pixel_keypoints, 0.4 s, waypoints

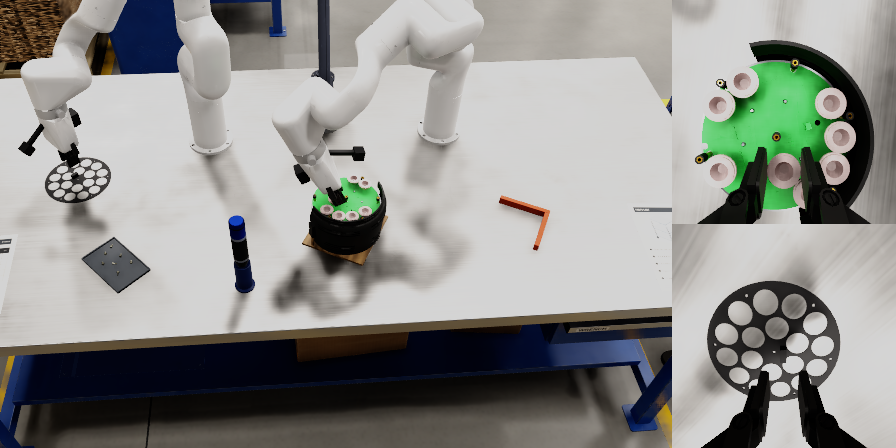R -703 -181 1808, -2 66 75, -74 -52 44, 26. L -1 -77 1642, 37 57 73, 21 72 -66, 31. Camera 1337, 2 -66 -75

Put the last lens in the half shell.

R221343500 L479406503500461506497446499
